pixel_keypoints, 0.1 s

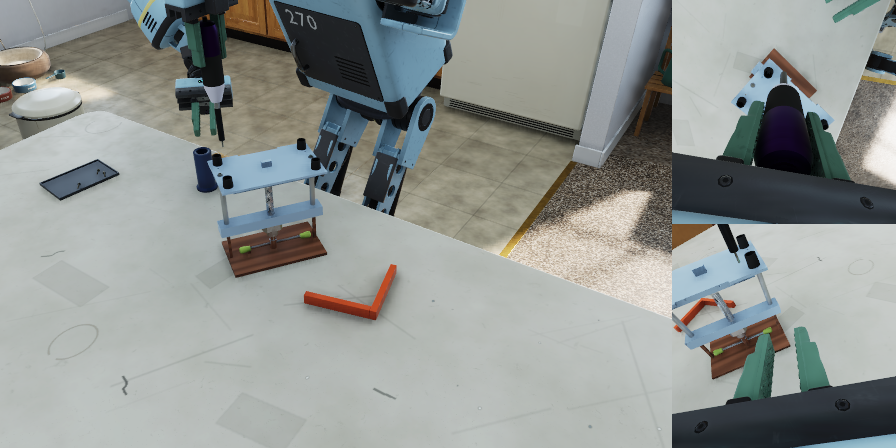R -261 -190 1259, 12 84 -53, -99 9 -8, 21. L -210 -281 1047, 1 81 59, 62 -47 63, 37. Base. Camera 762, -1 -81 -58

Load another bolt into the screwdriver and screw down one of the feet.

R372285503369355508350354515 L357142479372248471363254491 B500500500
